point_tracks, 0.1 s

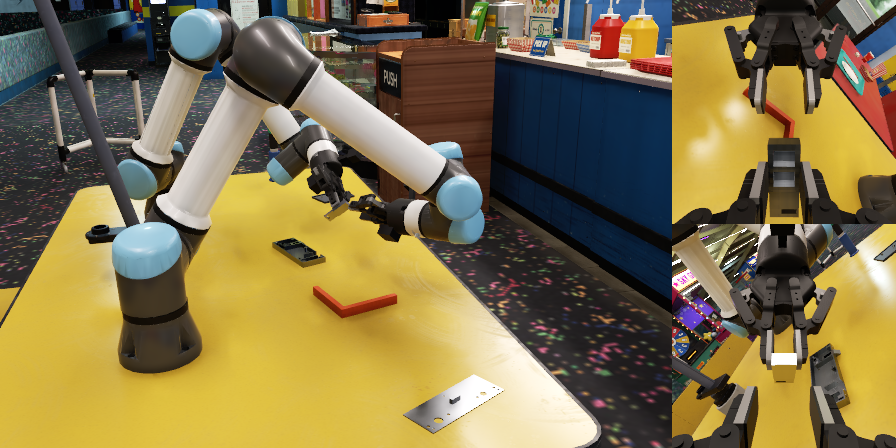R 61 -28 1483, -68 -11 73, 60 49 63, 37. L 3 -52 1556, 21 68 -70, -60 -48 -64, 21. Camera 618, -3 -95 -32
0: (403.6, 215.8, 1.396)
1: (355.1, 203.9, 1.465)
2: (369.9, 216.7, 1.501)
10: (325.9, 168.2, 1.640)
11: (331.0, 196.0, 1.543)
12: (341.6, 204.9, 1.570)

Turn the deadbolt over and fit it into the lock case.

0: (413.7, 216.0, 1.360)
1: (362.8, 207.9, 1.431)
2: (379.8, 220.7, 1.467)
10: (324.4, 164.5, 1.647)
11: (330.0, 193.5, 1.552)
12: (339.2, 201.5, 1.577)
